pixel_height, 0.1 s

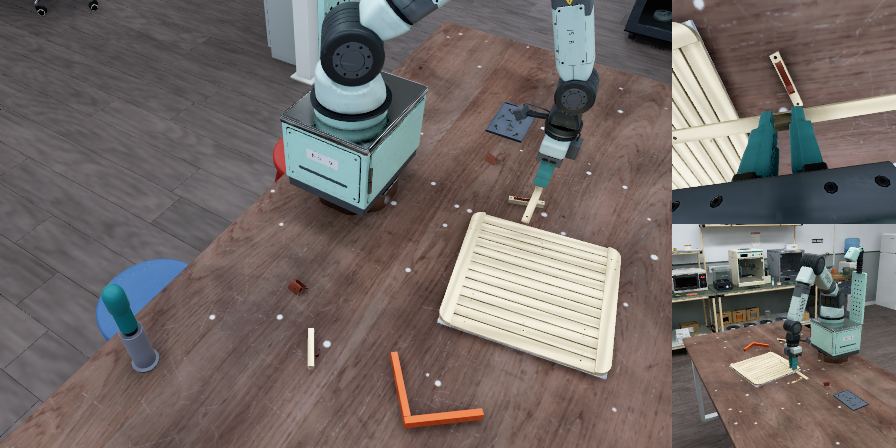R 445 809 890, -1 100 1, 48 0 88, 17. Camera 903, 0 73 68, 100 0 0

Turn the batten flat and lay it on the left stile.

R542192097499498500483
